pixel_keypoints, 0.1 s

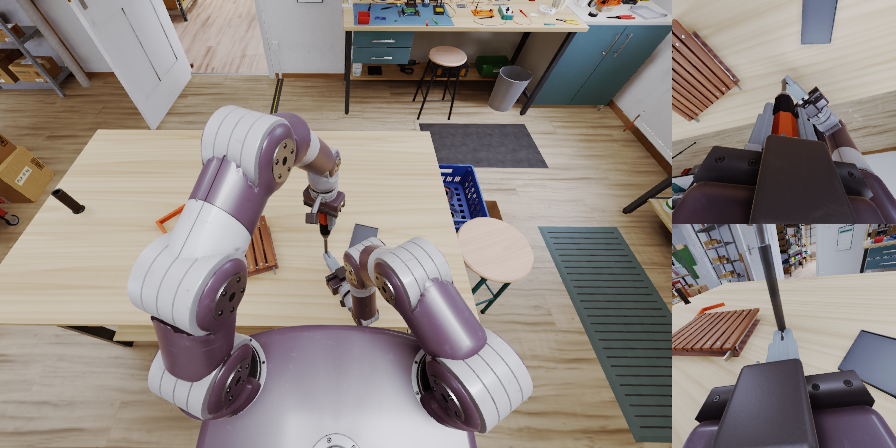R -27 108 934, -49 -65 58, 87 -41 28, 2. L -30 -7 784, -1 56 83, 89 38 -25, 31. Base. Camera 1720, 0 -55 -83

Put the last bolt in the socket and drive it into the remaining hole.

R509590501486552498496543503 L487451498491496503485493493 B500500500
